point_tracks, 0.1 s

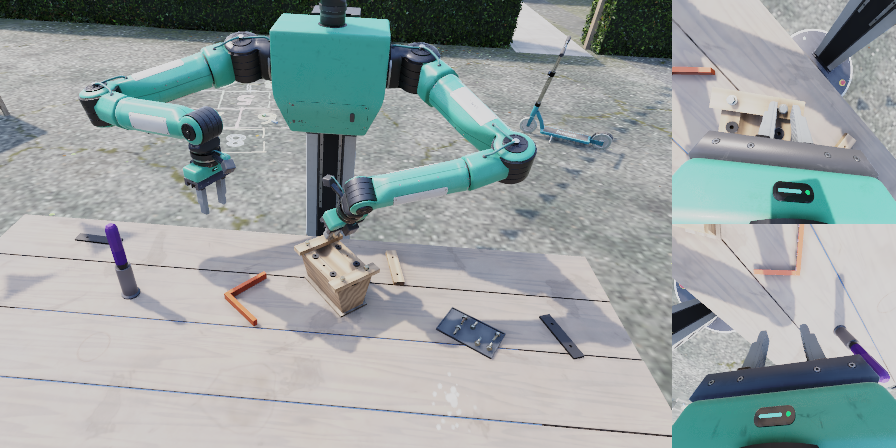R -305 -50 1147, -3 81 59, -56 47 -68, 46. L -11 24 1259, -33 44 84, 82 -30 48, 21. Base. Camera 1659, 4 -81 -59
0: (206.0, 160.0, 1.077)
1: (222.3, 197.0, 1.170)
2: (202.5, 208.9, 1.125)
10: (346.6, 211.6, 1.159)
11: (337.2, 229.4, 1.269)
12: (325.0, 234.0, 1.250)
base: (0.000, 0.000, 0.000)

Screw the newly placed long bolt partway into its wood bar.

10: (344.9, 209.0, 1.161)
11: (337.6, 228.7, 1.270)
12: (323.8, 233.9, 1.248)
